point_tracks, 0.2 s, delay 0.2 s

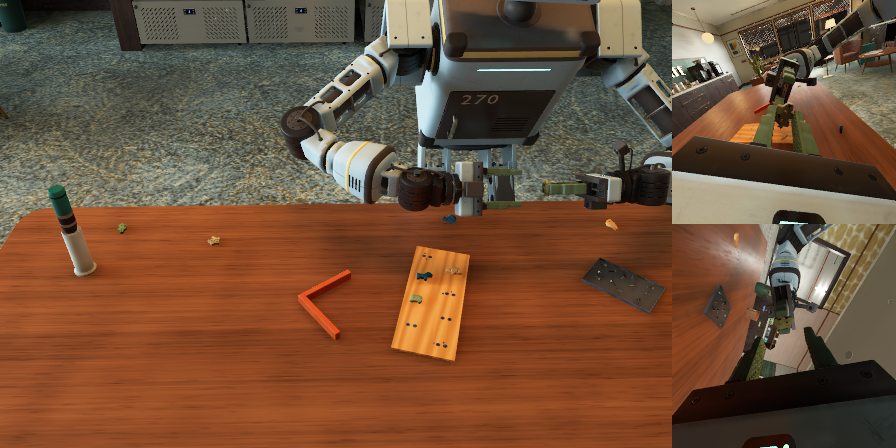R 373 -74 1204, 100 -1 2, -1 -100 -10, 55. L 450 -74 1207, -100 2 -1, -1 -17 99, 23. Base. Camera 893, 0 -78 -63
0: (456.6, 187.9, 1.202)
1: (513.5, 205.2, 1.208)
2: (514.2, 169.3, 1.200)
10: (607.4, 186.2, 1.207)
11: (546.4, 186.4, 1.228)
12: (554.2, 188.7, 1.185)
base: (0.000, 0.000, 0.000)

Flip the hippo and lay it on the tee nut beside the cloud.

0: (465.1, 187.6, 1.202)
1: (521.9, 204.8, 1.208)
2: (522.7, 169.0, 1.201)
10: (599.1, 186.8, 1.207)
11: (538.8, 186.8, 1.224)
12: (545.4, 188.5, 1.187)
